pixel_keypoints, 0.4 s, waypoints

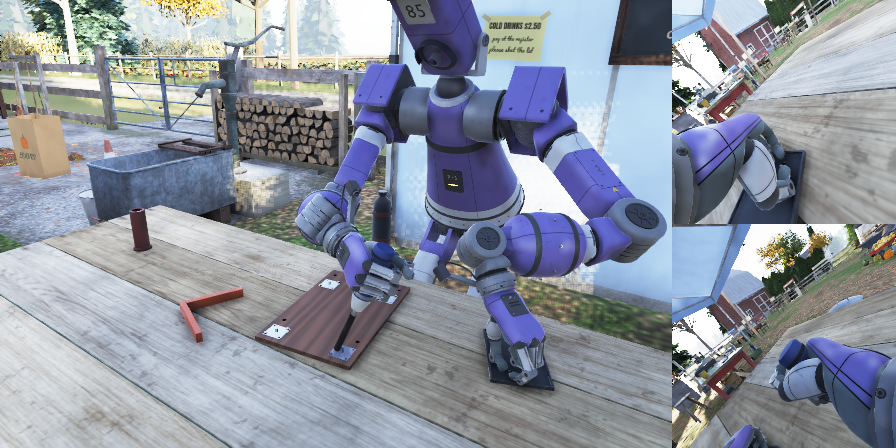R 120 93 706, 90 42 -14, -29 33 -90, 0, tips 35 64 103, 20 37 68, 6 36 68, -9 33 62. L 284 250 753, 4 97 25, -36 -22 91, 4, tips 17 -33 106, 18 -61 108, 6 -43 74, -10 -40 66. Base. Camera 498, 0 -94 -35

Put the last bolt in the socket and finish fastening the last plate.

R507539499578584500576593500t498503498i500507489m500507490r499511491 L675629501667724498676733504t501497499i500503499m500500499r500500499 B500500500
